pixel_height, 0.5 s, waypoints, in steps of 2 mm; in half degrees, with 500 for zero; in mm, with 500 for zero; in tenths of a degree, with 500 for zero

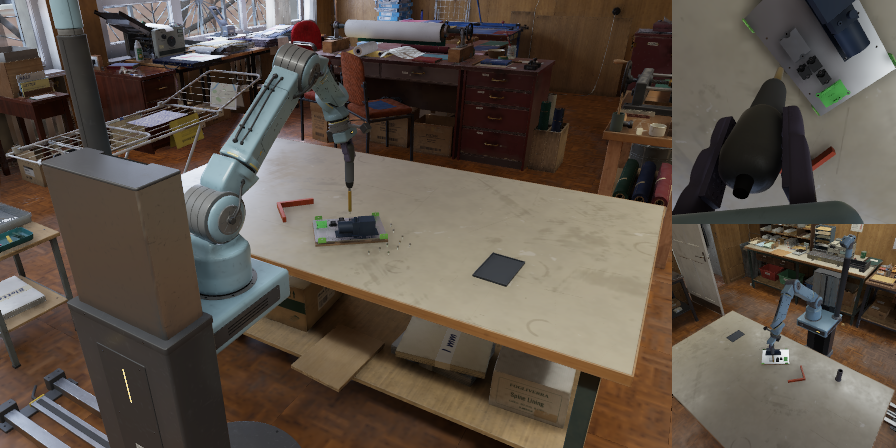R 26 552 1591, 24 97 -10, -36 -1 -93, 34. Base. Camera 1543, -1 44 90, 100 2 0

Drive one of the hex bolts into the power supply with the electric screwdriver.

R361161494501500501485
